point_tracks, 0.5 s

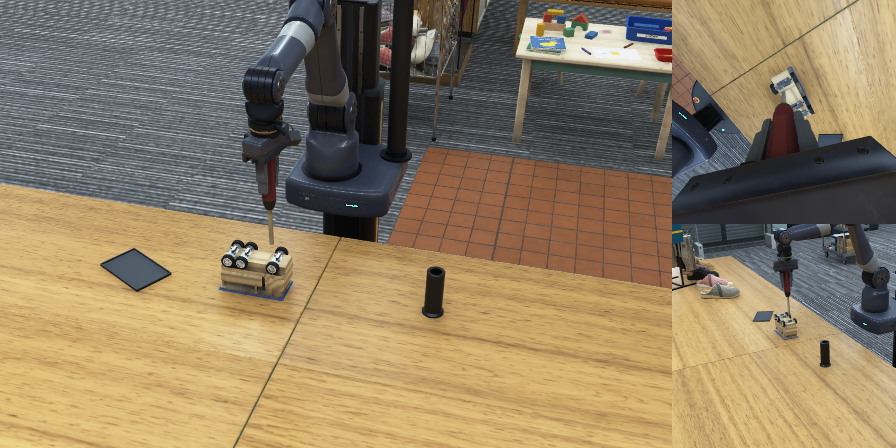R -142 -84 1761, 0 85 53, -47 47 -75, 29. Base. Camera 1120, 1 -85 -53
0: (264.8, 131.4, 1.697)
1: (273.4, 178.0, 1.779)
2: (260.9, 188.2, 1.743)
base: (0.000, 0.000, 0.000)

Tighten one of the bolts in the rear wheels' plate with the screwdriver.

0: (225.1, 129.7, 1.716)
1: (231.1, 178.9, 1.787)
2: (225.7, 183.0, 1.772)
